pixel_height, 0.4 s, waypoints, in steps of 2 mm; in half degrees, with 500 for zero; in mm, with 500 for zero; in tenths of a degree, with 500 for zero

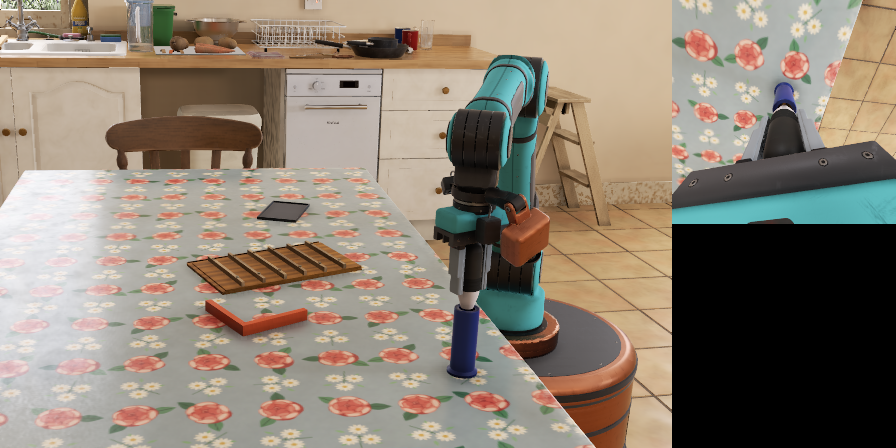R 217 486 1274, 1 100 1, 85 -1 53, 36. Base. Camera 1395, 1 30 95, 100 -3 0

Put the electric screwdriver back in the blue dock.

R467288450500500500490 B500500500
